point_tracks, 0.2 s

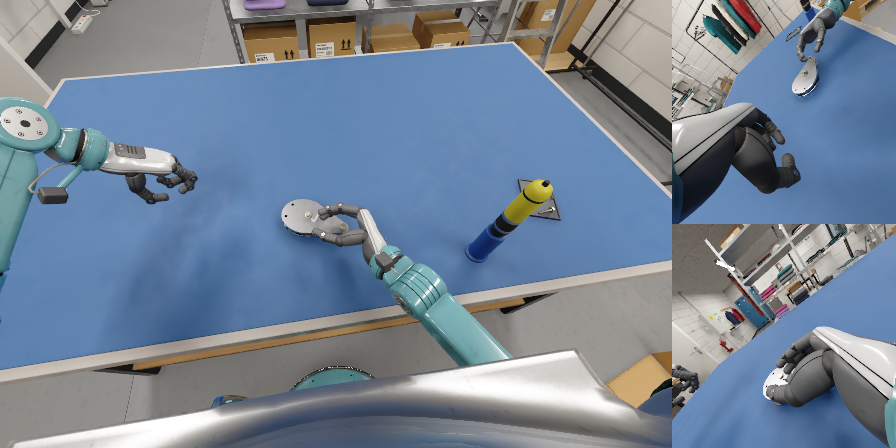R -28 -3 542, -95 -10 29, 25 -80 55, 30, tips 15 24 124, 21 69 126, 4 69 125. L -322 -56 544, 0 53 85, -88 41 -25, 9, tips 17 -30 107, 18 -64 108, 7 -44 74. Base. Head -8 58. Camera 1296, 0 -53 -85
0: (380.9, 228.0, 0.507)
1: (317.6, 231.8, 0.529)
2: (324.6, 212.2, 0.556)
3: (0.015, 0.024, 0.124)
4: (0.021, 0.069, 0.126)
5: (0.004, 0.069, 0.125)
10: (138.3, 150.2, 0.442)
11: (167.8, 198.2, 0.540)
12: (182.7, 192.6, 0.548)
13: (0.017, -0.030, 0.107)
14: (0.018, -0.064, 0.108)
15: (0.007, -0.044, 0.074)
base: (0.000, 0.000, 0.000)
head: (-0.141, 1.013)

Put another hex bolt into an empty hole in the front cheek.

0: (392.0, 219.0, 0.491)
1: (327.4, 224.8, 0.520)
2: (334.2, 206.2, 0.547)
3: (0.015, 0.025, 0.124)
10: (153.0, 148.5, 0.444)
11: (179.7, 196.6, 0.542)
12: (194.3, 191.1, 0.550)
13: (0.017, -0.030, 0.106)
14: (0.017, -0.064, 0.108)
